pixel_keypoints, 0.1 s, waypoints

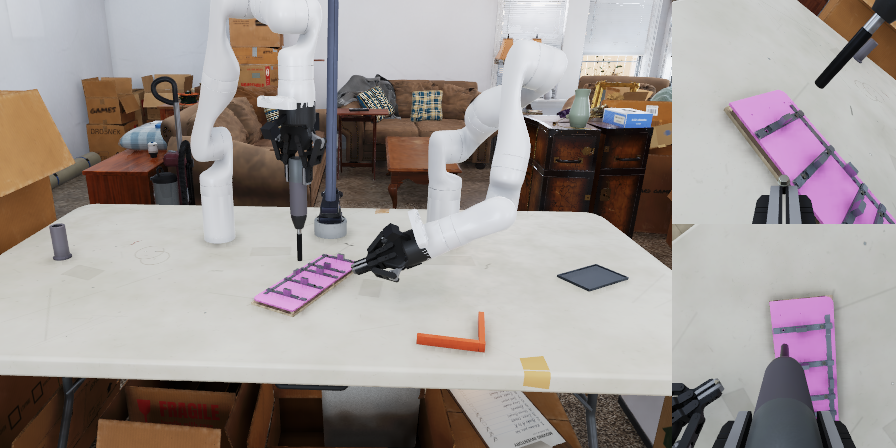R -79 -109 1149, 0 94 34, -81 -20 55, 38. L 61 93 1211, -90 37 26, -15 -79 60, 2. Camera 585, 0 -94 -33

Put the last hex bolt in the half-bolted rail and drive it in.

R460334500470422502452417497 L558543500507563497507570498
